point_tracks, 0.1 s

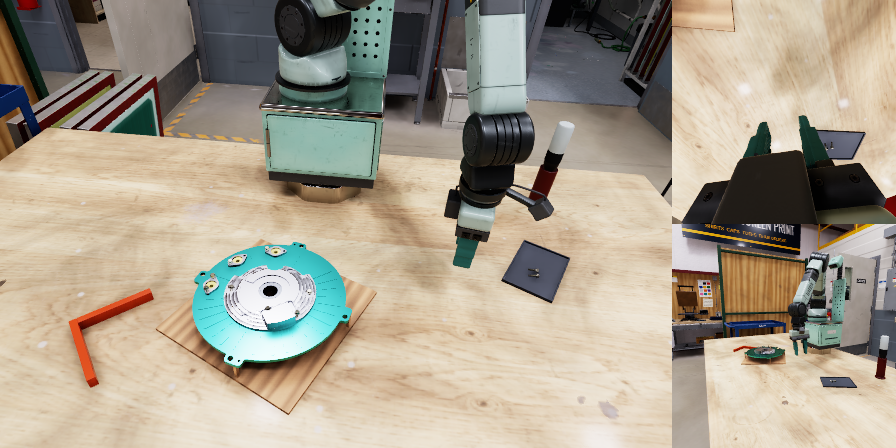R 220 44 734, 1 72 70, 30 -67 68, 40. Camera 600, 3 -78 -62
0: (478.7, 195.7, 0.651)
1: (461.3, 261.6, 0.714)
2: (464.7, 236.8, 0.755)

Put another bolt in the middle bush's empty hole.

0: (508.6, 193.3, 0.667)
1: (488.0, 259.0, 0.727)
2: (490.3, 235.5, 0.769)
